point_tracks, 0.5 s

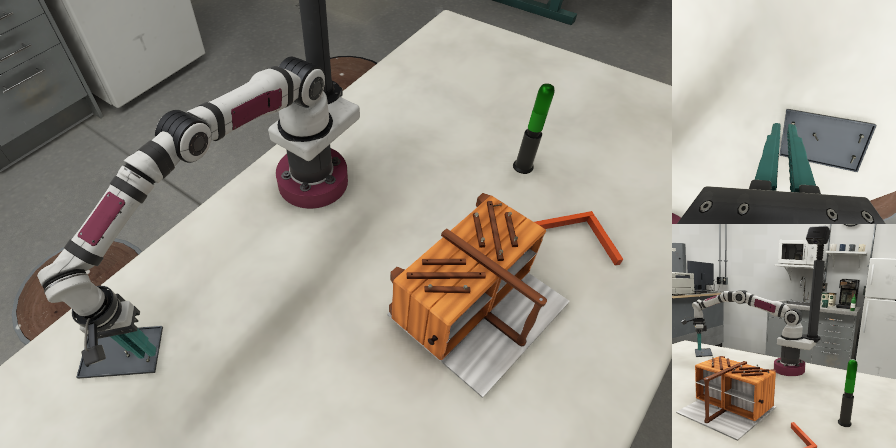R -350 232 956, 20 61 76, -97 20 10, 10. Camera 921, -6 -63 -78
0: (108.6, 318.6, 0.864)
1: (151.5, 348.1, 0.955)
2: (136.0, 351.0, 0.957)

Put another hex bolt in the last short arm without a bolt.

0: (108.1, 321.3, 0.882)
1: (149.4, 350.2, 0.973)
2: (134.3, 352.4, 0.976)
